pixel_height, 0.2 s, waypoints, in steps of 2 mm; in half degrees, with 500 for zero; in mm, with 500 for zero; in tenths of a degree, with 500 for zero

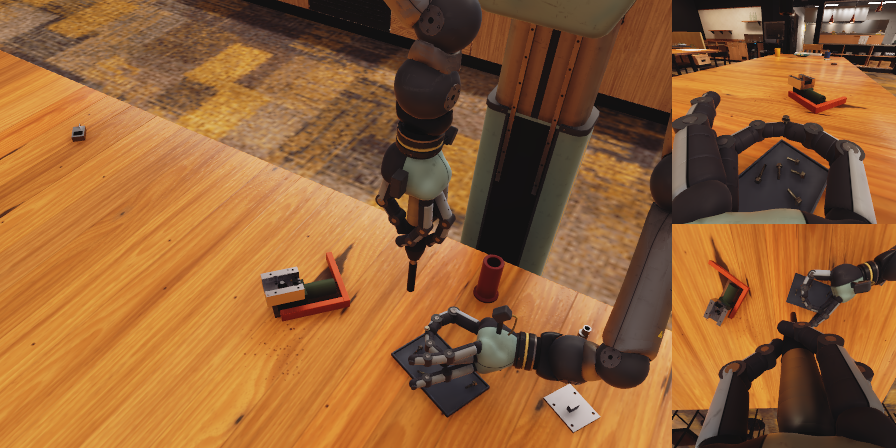R 105 610 641, -1 100 2, 84 2 -54, 26, tips 0 -8 144, 23 2 146, 0 36 145, -23 2 146. L 151 837 624, -96 6 27, 27 5 96, 0, tips 0 8 129, 23 -78 145, 0 -5 130, -23 -89 140. Base. Camera 1679, 0 69 73, 100 0 0

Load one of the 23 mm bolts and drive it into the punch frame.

R406226535500500500485t500519490i500497498m500478494r500498499 L417329422507495504500t500496498i500500500m500507495r500500500 B500500500
